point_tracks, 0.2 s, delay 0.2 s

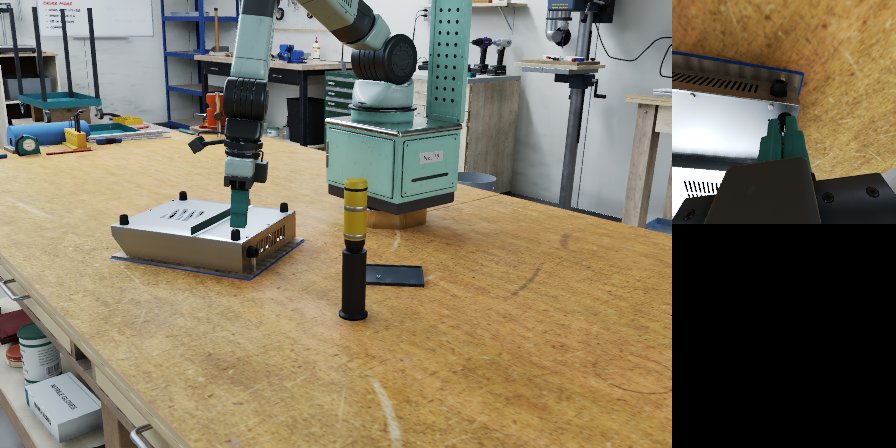R -181 -7 1233, -10 95 29, -1 29 -96, 6. Camera 1217, 1 -96 -29
0: (241.7, 155.7, 1.199)
1: (238.8, 217.1, 1.246)
2: (236.7, 221.1, 1.221)

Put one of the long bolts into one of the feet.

0: (242.2, 158.7, 1.200)
1: (239.1, 220.3, 1.244)
2: (237.5, 223.5, 1.225)
